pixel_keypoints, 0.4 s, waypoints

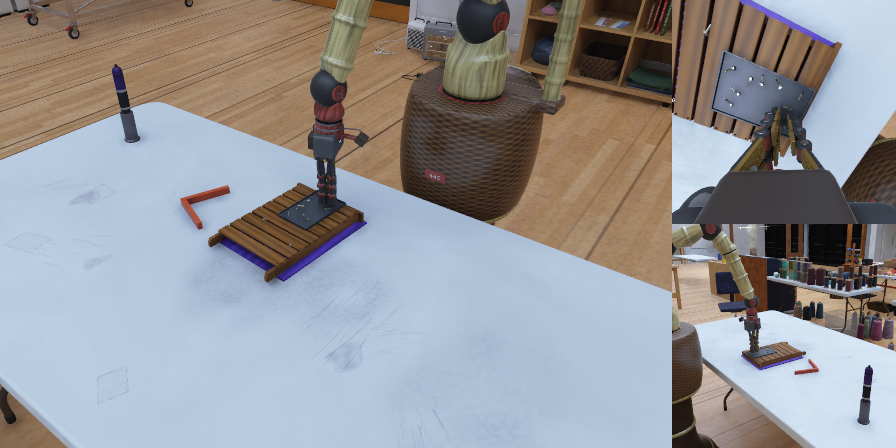R -18 -72 1422, -1 82 58, 27 -55 79, 11. Base. Camera 828, 0 -82 -58

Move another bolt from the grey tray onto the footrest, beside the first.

R492395503490463503494453503 B500501500
